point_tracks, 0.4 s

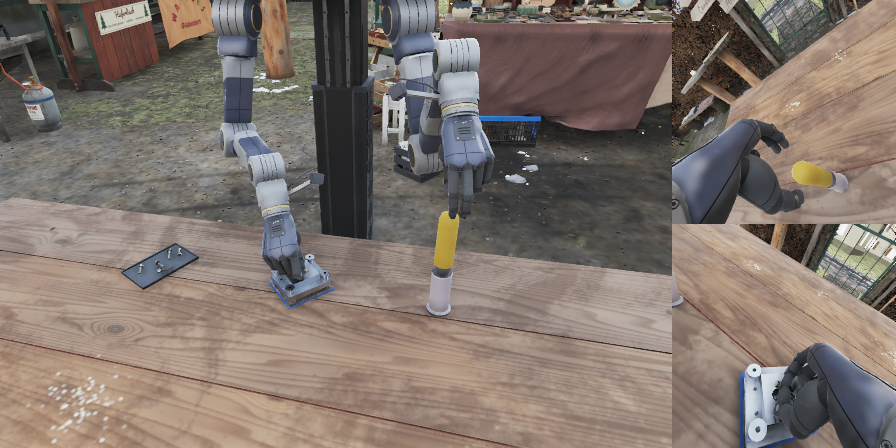R -72 109 1007, 29 81 51, 0 54 -84, 0, tips 18 40 105, 19 54 107, 7 45 63, -10 43 56, -22 42 51. L 203 -42 814, 7 84 54, 0 -54 84, 60, tips 15 -9 125, 24 -84 125, 6 -84 125, -10 -40 66, -21 -39 60. Base. Camera 662, -4 -84 -54
0: (281.4, 229.0, 0.945)
1: (301.4, 271.0, 1.015)
2: (300.9, 276.9, 0.998)
3: (0.018, 0.040, 0.105)
4: (0.019, 0.054, 0.107)
5: (0.007, 0.045, 0.063)
6: (-0.010, 0.043, 0.056)
7: (-0.022, 0.042, 0.051)
10: (456.8, 133.1, 0.749)
11: (447.6, 187.4, 0.848)
12: (457.4, 210.4, 0.781)
13: (0.015, -0.009, 0.125)
14: (0.024, -0.084, 0.125)
15: (0.006, -0.084, 0.125)
16: (-0.010, -0.040, 0.066)
17: (-0.021, -0.039, 0.060)
base: (0.000, 0.000, 0.000)

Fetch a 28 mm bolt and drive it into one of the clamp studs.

0: (281.6, 229.7, 0.946)
1: (301.5, 271.5, 1.016)
2: (301.0, 277.4, 1.000)
3: (0.019, 0.044, 0.103)
4: (0.020, 0.049, 0.104)
5: (0.006, 0.045, 0.063)
10: (457.8, 159.8, 0.772)
11: (445.0, 210.6, 0.869)
12: (454.4, 234.5, 0.801)
15: (0.006, -0.085, 0.125)
17: (-0.021, -0.039, 0.059)
